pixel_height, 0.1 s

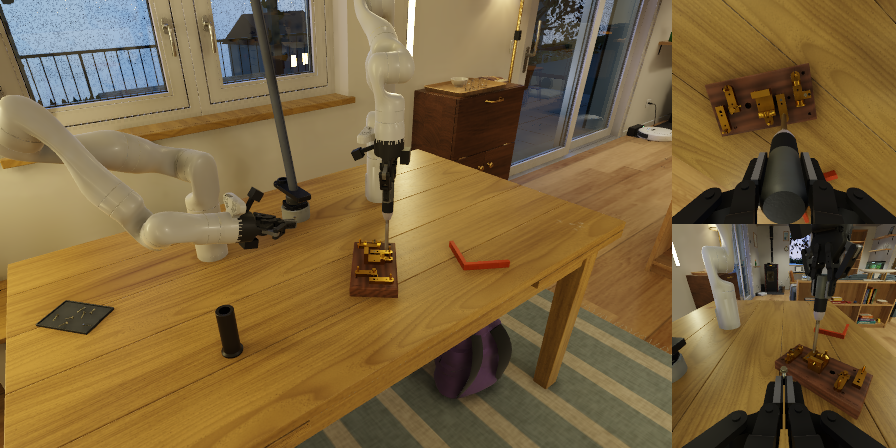R -141 506 939, 79 26 56, 58 -1 -82, 2. L 124 457 1016, 1 100 -1, 28 0 96, 31. Camera 687, -1 48 88, 100 3 0

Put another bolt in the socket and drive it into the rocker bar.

R289222180500501500498 L387190229500500500469
